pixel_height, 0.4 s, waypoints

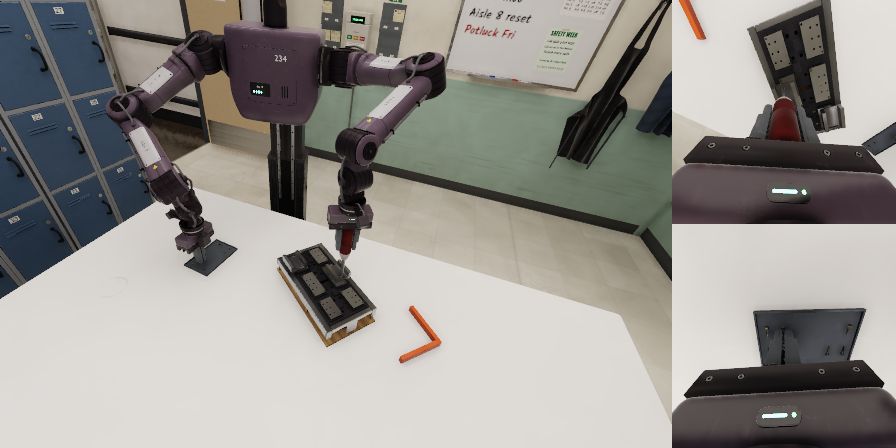R -381 735 721, 0 100 0, 37 0 93, 2. L 75 555 629, 0 100 -1, -99 0 -16, 33. Base. Camera 753, 5 61 79, 100 -9 0

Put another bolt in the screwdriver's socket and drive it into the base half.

R199255028500500500498 L345244199500500500490 B500500500
